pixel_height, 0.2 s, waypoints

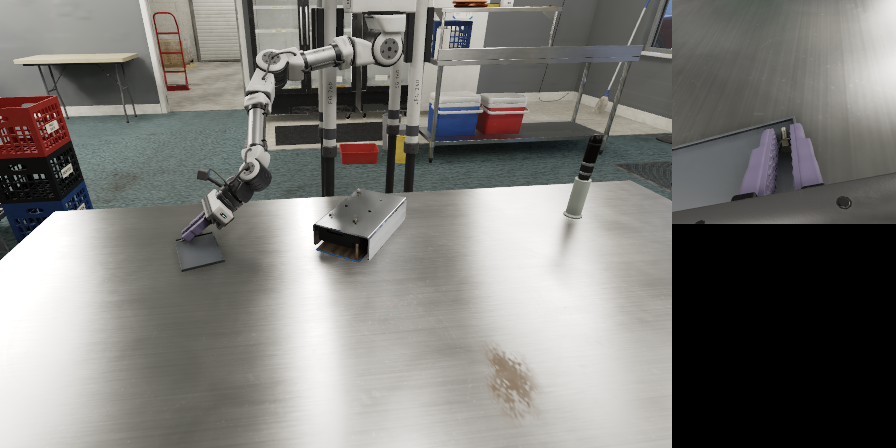R -374 498 882, -76 57 -31, -38 0 93, 14. Base. Camera 520, 0 47 88, 100 1 0

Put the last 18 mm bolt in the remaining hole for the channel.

R188229034500500499495
